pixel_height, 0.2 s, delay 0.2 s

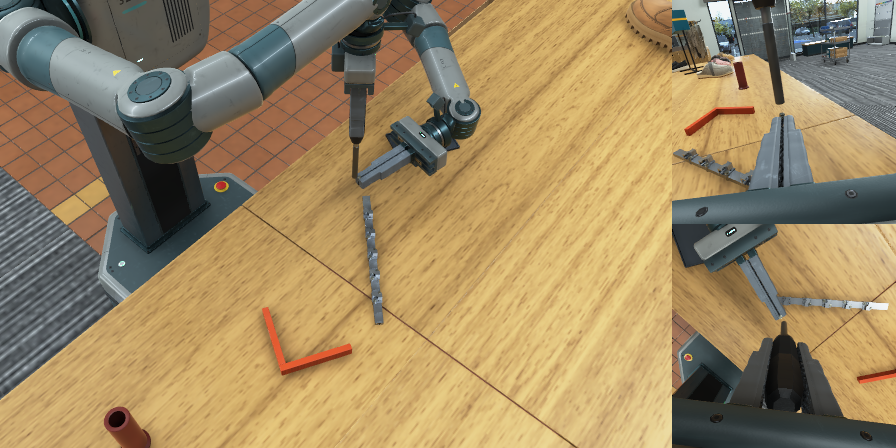R 41 752 808, 0 100 0, -4 0 -100, 28. L 59 918 821, -82 12 -57, -57 -1 82, 2. Base. Camera 1020, 0 79 61, 100 0 0

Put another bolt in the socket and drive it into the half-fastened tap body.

R356121269500500500491 L358180108500500500498 B500500500
